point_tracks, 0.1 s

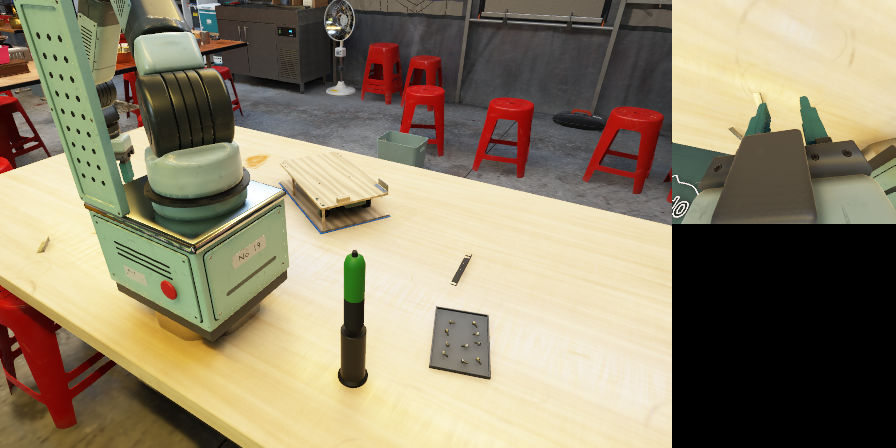R -525 -94 1092, 1 86 52, 100 -1 -1, 44. Camera 579, -1 -86 -51
0: (104.4, 136.9, 1.030)
1: (104.9, 184.4, 1.092)
2: (131.2, 184.1, 1.092)

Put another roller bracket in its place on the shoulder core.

0: (88.6, 150.1, 1.030)
1: (90.1, 196.6, 1.093)
2: (116.2, 196.7, 1.091)
